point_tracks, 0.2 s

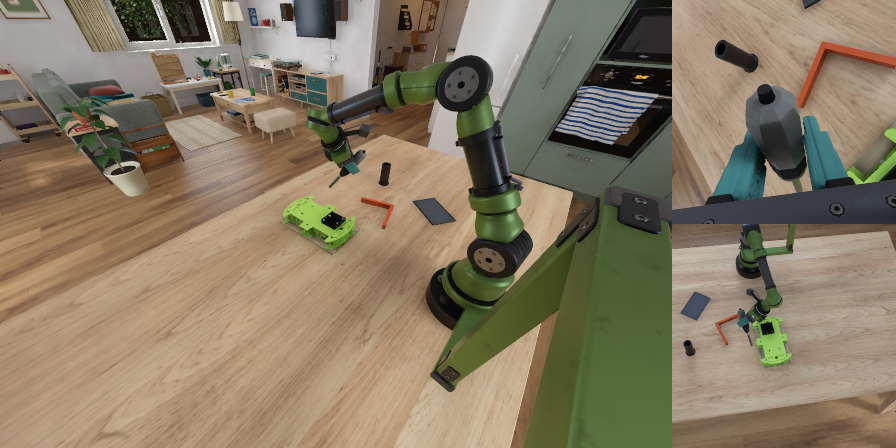R 56 -194 732, 45 27 85, 19 90 -39, 36. Camera 553, 0 -74 -67
0: (335.8, 142.5, 0.630)
1: (350.3, 157.1, 0.743)
2: (354.1, 170.7, 0.722)

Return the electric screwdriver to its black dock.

0: (340.7, 138.3, 0.641)
1: (356.3, 161.7, 0.740)
2: (356.2, 166.5, 0.732)
